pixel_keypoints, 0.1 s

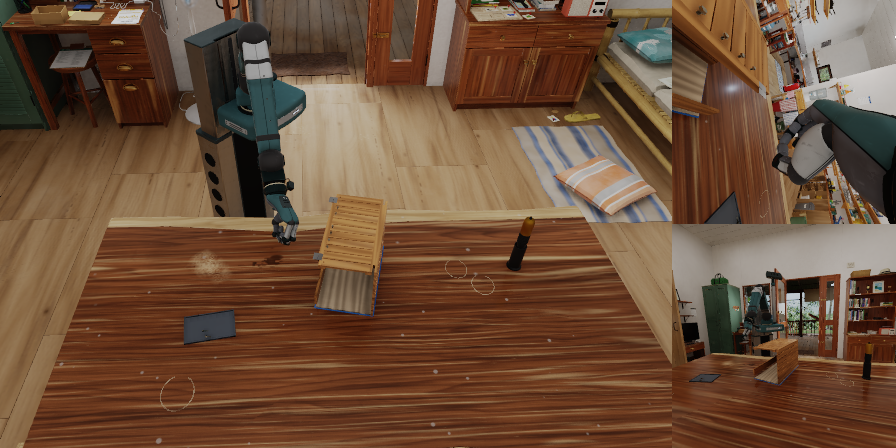R -156 57 1463, -27 93 24, 64 36 -67, 0, tips 18 40 107, 19 53 108, 7 43 72. Base. Camera 1282, 1 -73 -69

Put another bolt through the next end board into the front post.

R460464509448522506452526506t500501499i500499500m500500500 B500500500
